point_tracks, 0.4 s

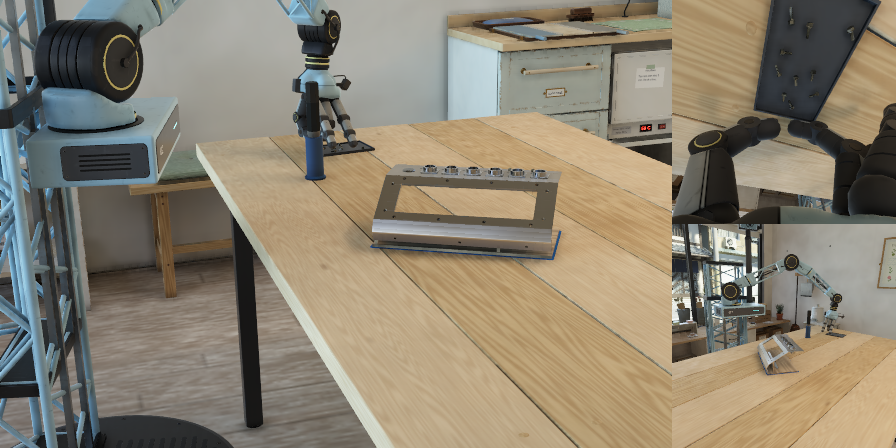R -56 -206 2442, -6 97 22, 57 21 -80, 8, tips 0 -17 157, 30 125 157, 0 15 160, -30 125 157. Camera 579, -3 -95 -31
0: (314.9, 90.6, 2.415)
1: (309.3, 138.6, 2.453)
2: (315.6, 140.3, 2.430)
3: (0.000, -0.017, 0.157)
4: (0.030, 0.125, 0.157)
5: (0.000, 0.015, 0.160)
6: (-0.030, 0.125, 0.157)

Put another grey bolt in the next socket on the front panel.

0: (325.3, 91.7, 2.434)
1: (319.6, 139.3, 2.472)
2: (326.0, 141.0, 2.450)
4: (0.030, 0.126, 0.156)
